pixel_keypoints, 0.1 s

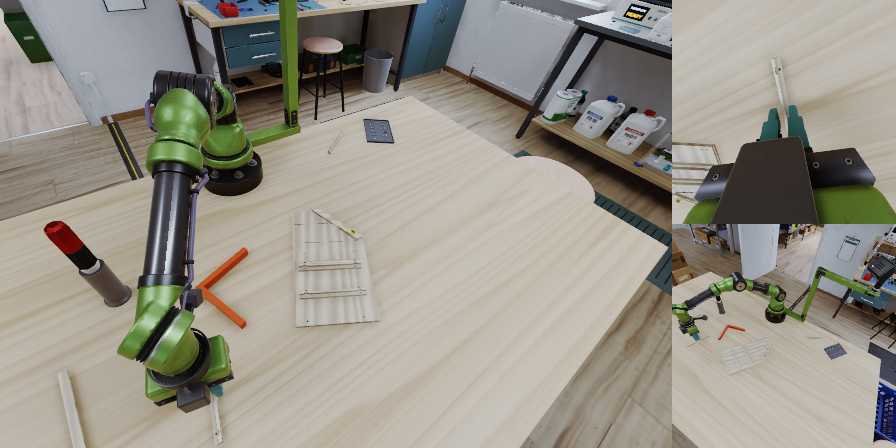R -199 258 477, -7 66 74, -93 23 -30, 15. Camera 584, 8 -66 -74

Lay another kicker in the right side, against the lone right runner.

R355711524388740521362754519
